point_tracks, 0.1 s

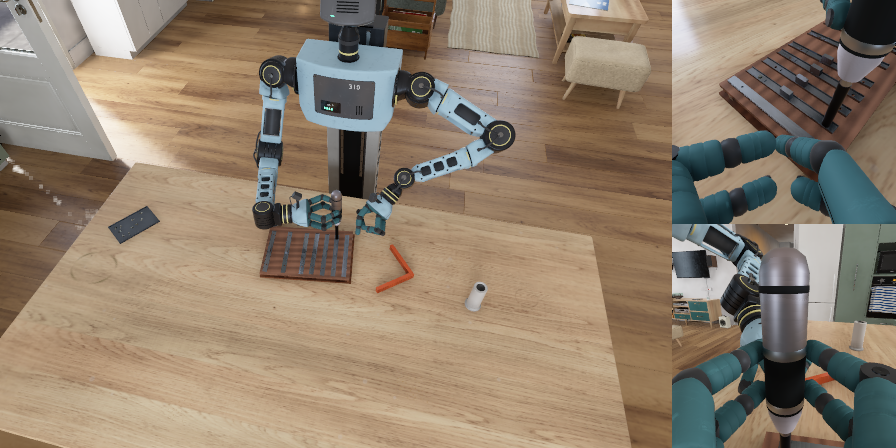R -2 -39 1337, 100 -6 2, 6 77 -64, 26, tips 18 -20 130, 19 22 131, -19 21 131, -19 -20 130. L 76 24 1398, -64 76 13, -62 -61 51, 0, tips 1 0 132, 19 -13 105, -19 -13 106, -19 13 106. Base. Camera 1166, -1 -64 -77
0: (295.6, 212.5, 1.334)
1: (333.9, 204.9, 1.351)
2: (334.7, 215.9, 1.322)
3: (0.018, -0.020, 0.130)
4: (0.019, 0.022, 0.131)
5: (-0.019, 0.021, 0.131)
6: (-0.019, -0.020, 0.130)
10: (382.7, 202.0, 1.383)
11: (356.5, 228.4, 1.403)
12: (360.5, 232.2, 1.393)
13: (0.001, 0.000, 0.132)
14: (0.019, -0.013, 0.105)
15: (-0.019, -0.013, 0.106)
16: (-0.019, 0.013, 0.106)
base: (0.000, 0.000, 0.000)

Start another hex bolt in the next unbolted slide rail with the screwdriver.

0: (295.6, 212.9, 1.336)
1: (334.0, 207.3, 1.349)
2: (334.5, 214.7, 1.329)
3: (0.018, -0.001, 0.123)
4: (0.021, -0.011, 0.114)
5: (-0.017, -0.012, 0.115)
6: (-0.017, 0.010, 0.115)
10: (382.7, 202.1, 1.382)
11: (356.5, 228.5, 1.403)
12: (360.5, 232.3, 1.393)
13: (0.000, 0.000, 0.132)
